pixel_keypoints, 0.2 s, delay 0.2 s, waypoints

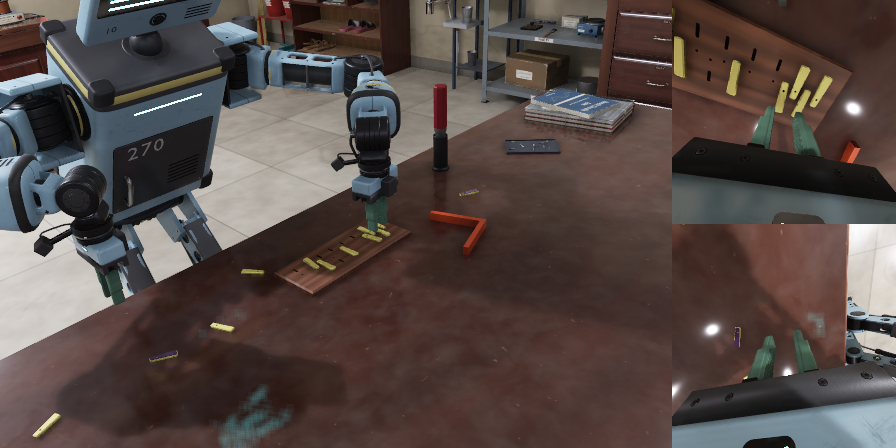R -405 126 1148, 8 87 48, -68 -30 66, 26. L 92 -5 1396, 8 87 48, 59 -43 68, 26. Base. Camera 731, -8 -87 -48

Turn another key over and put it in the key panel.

R261517500284609500273595500 L575398542579463542575476539 B500500500
